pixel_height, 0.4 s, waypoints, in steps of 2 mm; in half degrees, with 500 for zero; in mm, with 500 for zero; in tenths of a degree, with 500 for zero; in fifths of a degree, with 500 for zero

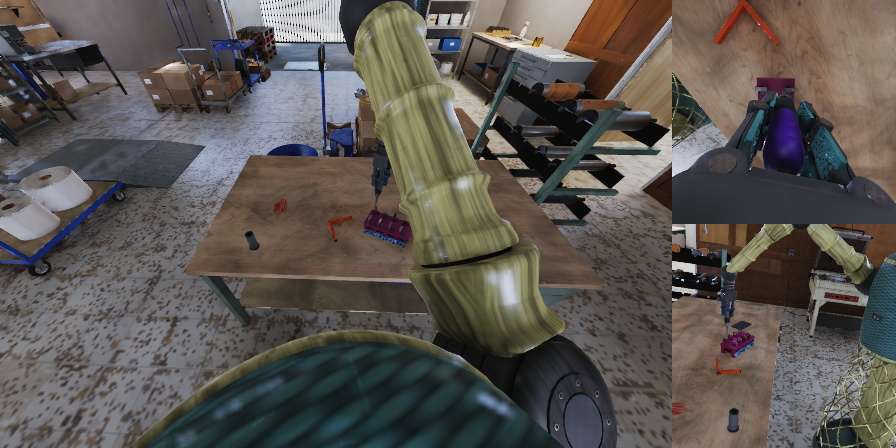R 191 589 801, -1 100 0, 69 1 72, 29. Base. Head -27 47. Camera 1618, 0 73 68, 100 0 0

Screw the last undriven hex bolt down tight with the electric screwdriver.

R379181514500500500485 B500500500
